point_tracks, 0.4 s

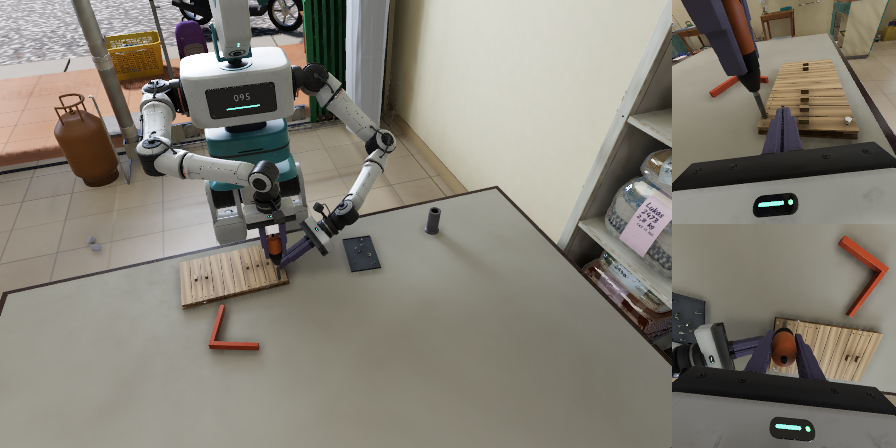R -172 78 1219, 1 75 66, -96 20 -21, 38. L -171 121 1319, -80 60 -7, -49 -57 66, 2. Base. Camera 1761, -2 -75 -66
0: (269.6, 218.4, 1.139)
1: (284.3, 248.1, 1.225)
2: (264.3, 252.6, 1.213)
10: (310.5, 238.8, 1.327)
11: (277.8, 260.2, 1.326)
12: (280.6, 264.7, 1.312)
base: (0.000, 0.000, 0.000)

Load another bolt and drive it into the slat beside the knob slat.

0: (269.6, 219.8, 1.142)
1: (282.8, 249.7, 1.227)
2: (266.3, 253.5, 1.217)
10: (310.5, 238.9, 1.327)
11: (277.9, 260.5, 1.326)
12: (280.6, 264.7, 1.312)
